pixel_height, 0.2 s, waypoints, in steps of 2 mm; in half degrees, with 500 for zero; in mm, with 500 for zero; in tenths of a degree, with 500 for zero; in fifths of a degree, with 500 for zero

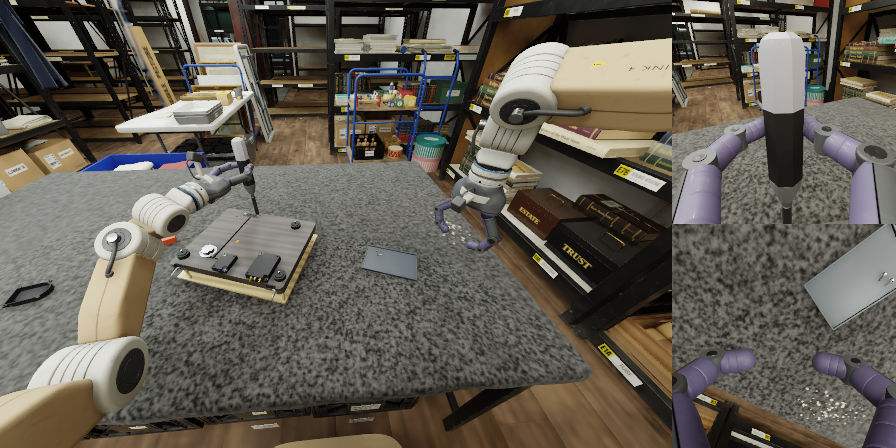R 267 343 362, -2 100 -1, -57 -1 82, 44, tips 0 -31 130, 0 30 131. L -252 264 566, 36 0 93, 93 -3 -36, 25, tips 0 21 145, 0 -20 146. Base. Head -4 39. Camera 1254, 0 63 77, 100 0 0

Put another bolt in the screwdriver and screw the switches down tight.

R455239455500500500501i500501500 L241166495500500500485t500471486i500544472 B500500500 E499500
